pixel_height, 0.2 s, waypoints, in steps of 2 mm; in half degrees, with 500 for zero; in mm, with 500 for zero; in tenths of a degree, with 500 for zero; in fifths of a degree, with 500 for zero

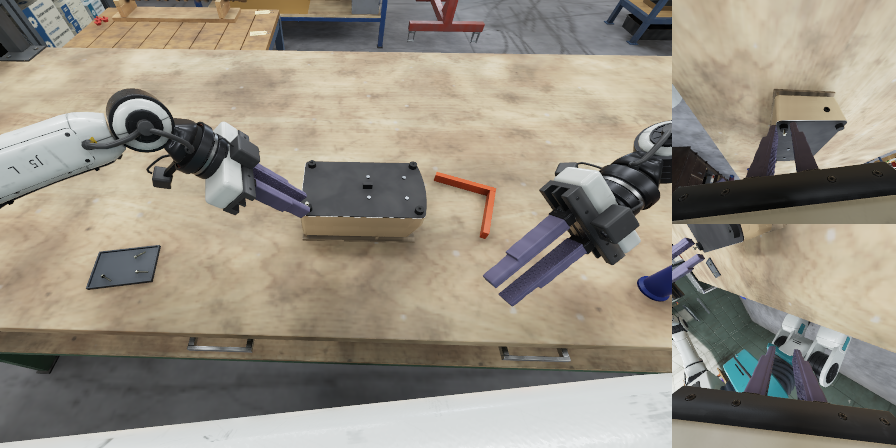R 231 388 171, -72 50 -47, 68 62 -39, 30. L -65 414 339, 62 77 16, -23 -1 97, 22. Base. Head -5 55. Camera 1279, 0 82 58, 100 0 0

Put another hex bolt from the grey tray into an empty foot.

R503285445 L289198441495496499500 B500500500
